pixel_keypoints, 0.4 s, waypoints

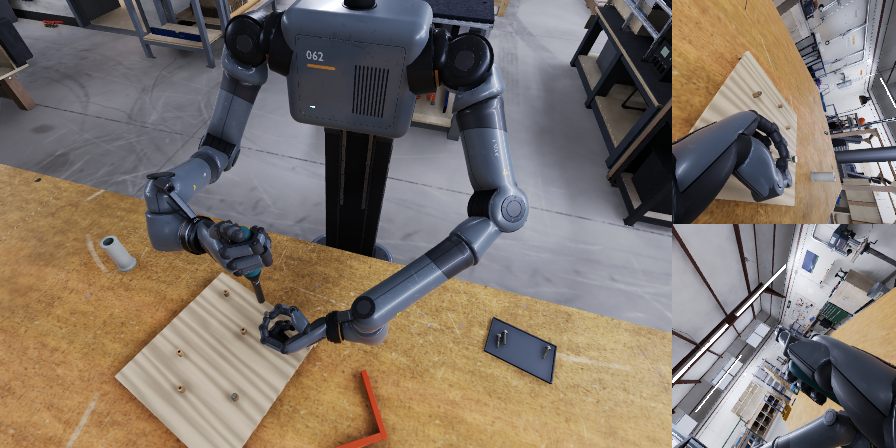R -91 7 506, 95 -31 0, 22 67 -70, 0, tips 69 94 79, 24 46 85, 6 41 80, -13 35 74. L -149 196 707, -83 -48 29, 53 -84 11, 0, tips 17 -39 107, 24 -52 109, 6 -44 70, -13 -41 62. Base. Camera 1542, 2 -65 -76

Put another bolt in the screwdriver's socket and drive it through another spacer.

R373566548442520556444532558t497502501i500500495m500501495r500502495 L474687496432629500427640501t502498499i500505497m500500500r500500499
